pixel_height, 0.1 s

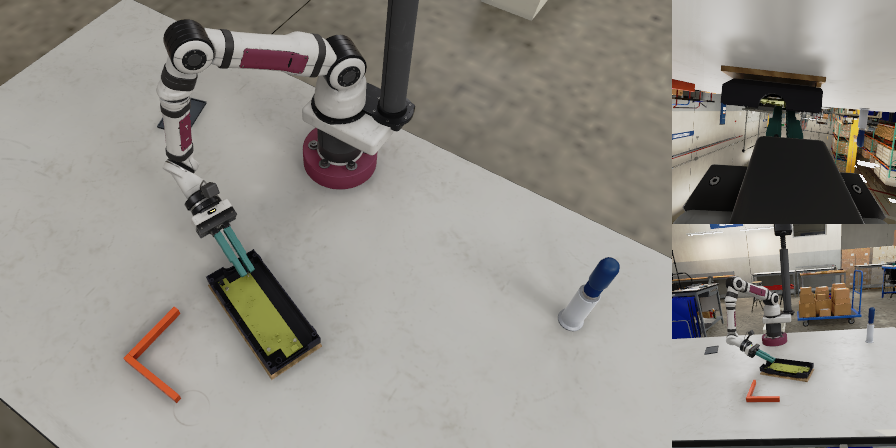R -179 1037 603, 54 40 -74, 81 1 59, 6. Camera 1086, 0 83 56, 100 0 0

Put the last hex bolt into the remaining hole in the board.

R244267050499499502494
